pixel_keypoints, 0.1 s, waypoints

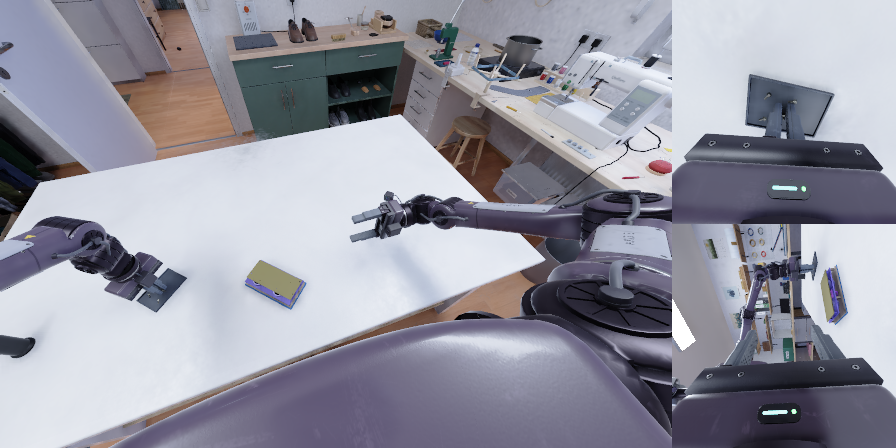R 53 14 599, -95 26 -20, -1 59 81, 78. L -521 191 660, 0 59 81, 28 -77 57, 6. Base. Camera 660, 0 -59 -81

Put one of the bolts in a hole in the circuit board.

R558489500520490500517521500 L290567485324589484319597491 B500500500
